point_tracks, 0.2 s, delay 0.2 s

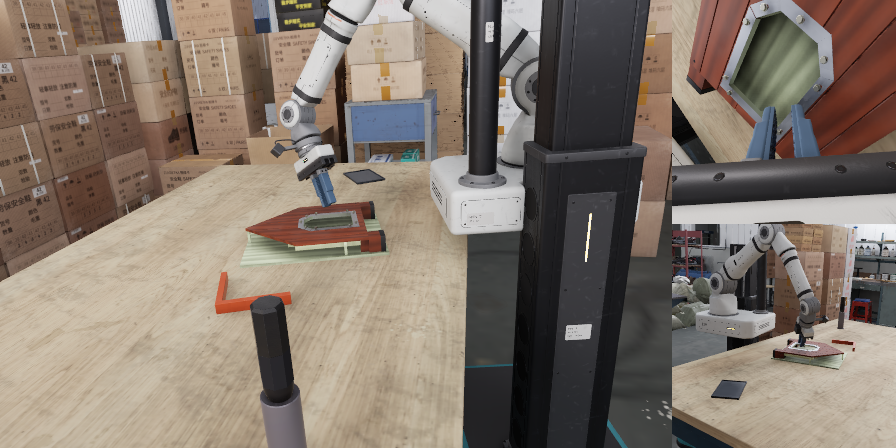R -19 -57 1173, 34 94 -12, -55 29 78, 14. Base. Camera 427, -8 -94 -34
0: (310.7, 153.2, 1.187)
1: (331.1, 196.9, 1.160)
2: (323.5, 201.7, 1.187)
base: (0.000, 0.000, 0.000)

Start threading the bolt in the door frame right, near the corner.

0: (310.1, 151.0, 1.171)
1: (332.1, 196.8, 1.172)
2: (319.3, 201.0, 1.182)
